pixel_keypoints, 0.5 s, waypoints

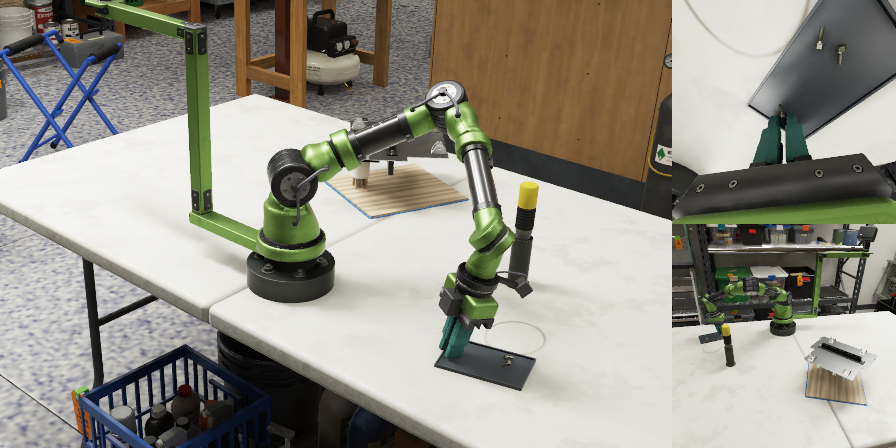R 195 207 1535, -23 85 48, 38 53 -76, 11. Camera 1618, 3 -90 -43

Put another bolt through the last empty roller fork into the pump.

R634595499610676497616687502
